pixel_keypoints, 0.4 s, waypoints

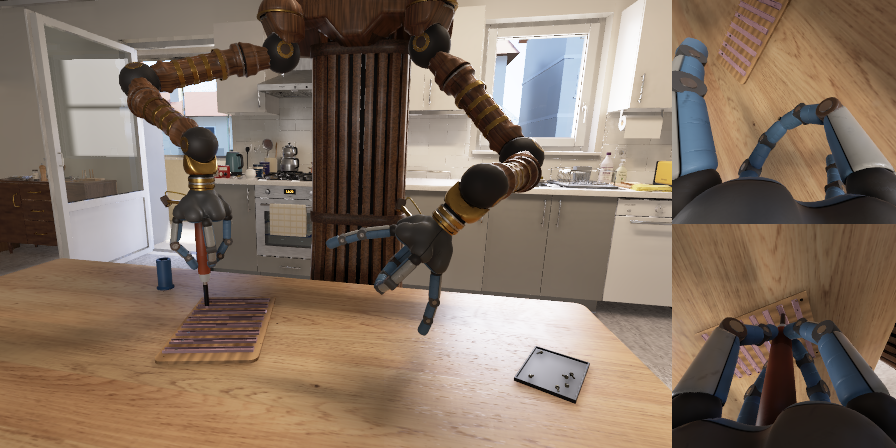R -321 93 934, -2 98 20, 89 -7 44, 19, tips 0 -25 178, 19 -7 178, 8 14 176, -14 12 172. L 83 128 767, -66 70 29, 20 -20 96, 0, tips 0 7 162, 126 0 172, 0 -8 162, -126 0 172. Base. Camera 408, 1 -98 -20

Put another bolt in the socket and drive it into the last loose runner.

R367498507365569511375567504t500528482i459507470m491464472r530488479 L553530512508578512506583513t500498499i501500500m500503498r499500500 B500500500
